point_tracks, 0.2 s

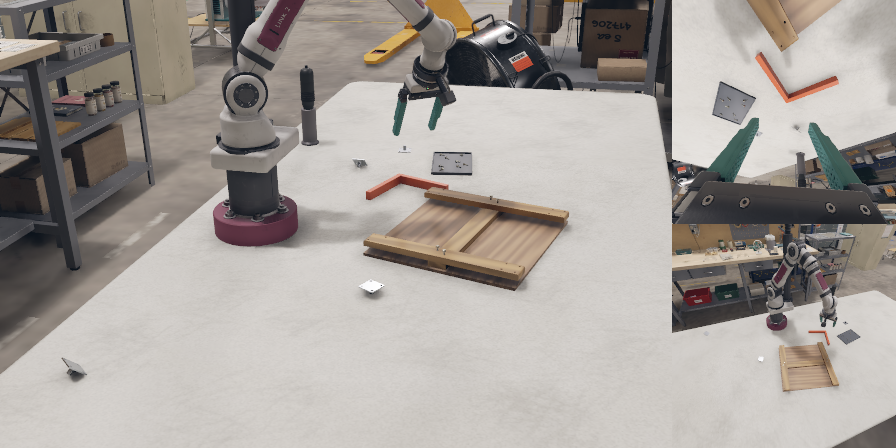R 170 -210 1683, -12 62 77, -95 17 -28, 73. Camera 1419, -4 -91 -41
0: (424.9, 83.4, 1.590)
1: (433.0, 122.9, 1.696)
2: (393.7, 128.7, 1.670)

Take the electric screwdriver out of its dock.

0: (417.2, 74.3, 1.635)
1: (422.8, 113.6, 1.741)
2: (386.9, 119.8, 1.710)
